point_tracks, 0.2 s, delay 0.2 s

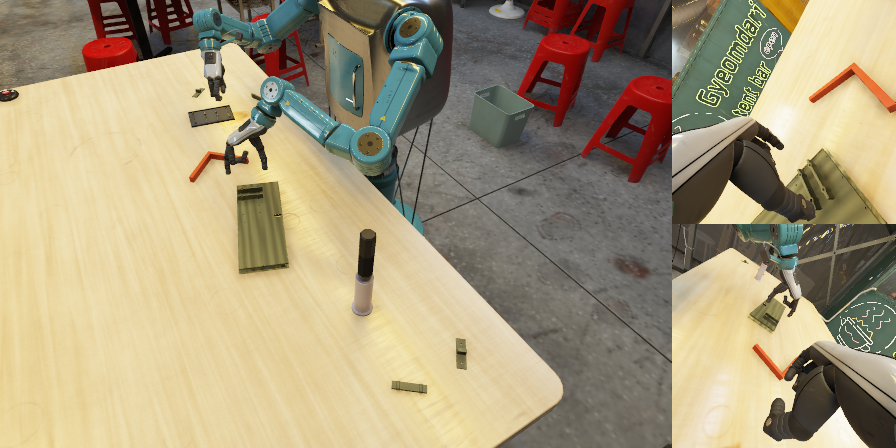R -357 -395 1383, 6 73 68, 0 68 -73, 18, tips 17 24 107, 17 70 108, 6 44 74. L -240 -151 1184, 3 84 54, 98 -14 16, 56, tips 15 1 125, 15 -95 126, 6 -44 74. Base. Camera 833, 1 -71 -71
0: (211.2, 59.0, 1.301)
1: (222.1, 93.8, 1.397)
2: (219.8, 99.6, 1.369)
3: (0.017, 0.024, 0.107)
4: (0.017, 0.070, 0.108)
5: (0.006, 0.044, 0.074)
10: (238.6, 123.4, 1.119)
11: (259.5, 164.8, 1.190)
12: (230.9, 168.3, 1.178)
13: (0.015, 0.001, 0.125)
14: (0.015, -0.095, 0.126)
15: (0.006, -0.044, 0.074)
base: (0.000, 0.000, 0.000)

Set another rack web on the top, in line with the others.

10: (238.1, 123.0, 1.107)
11: (259.1, 163.2, 1.186)
12: (230.4, 166.8, 1.173)
14: (0.016, -0.096, 0.126)
